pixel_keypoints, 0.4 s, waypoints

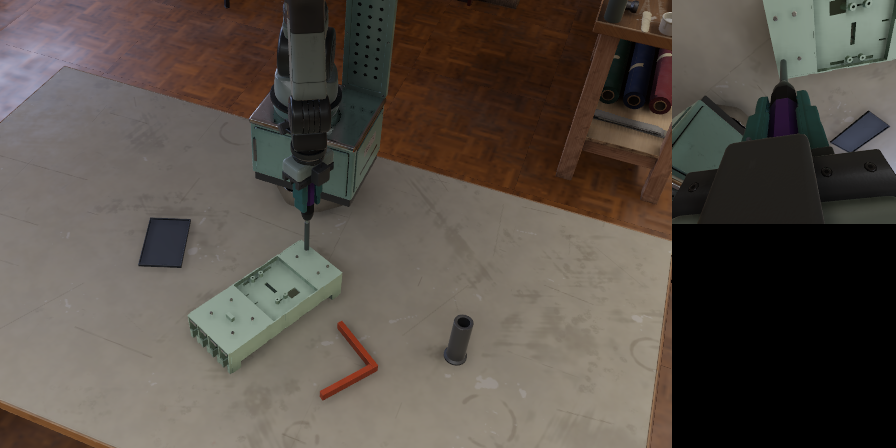R -58 -48 1614, -4 70 72, -71 48 -51, 27. Camera 1347, 4 -70 -72

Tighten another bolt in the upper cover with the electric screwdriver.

R472400503474463499467470507
